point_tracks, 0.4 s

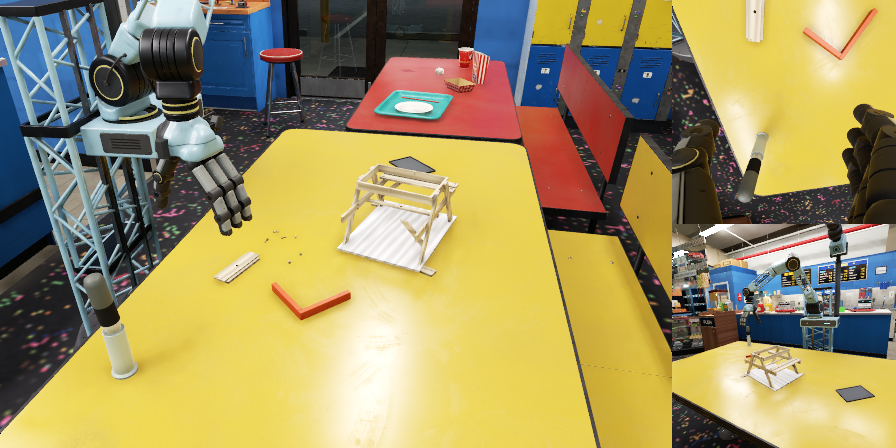R -260 -31 971, 1 87 49, 89 21 -40, 152, tips 0 -90 176, 30 88 178, 0 88 178, -30 89 178. Base. Camera 729, -1 -87 -49
0: (186.3, 145.8, 0.912)
1: (161.3, 197.5, 1.005)
2: (233.3, 215.9, 0.936)
3: (0.000, -0.090, 0.176)
4: (0.030, 0.088, 0.178)
5: (0.000, 0.088, 0.178)
6: (-0.030, 0.089, 0.178)
base: (0.000, 0.000, 0.000)

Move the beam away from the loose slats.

0: (235.3, 138.8, 0.969)
1: (200.9, 191.9, 1.045)
2: (282.6, 200.4, 1.013)
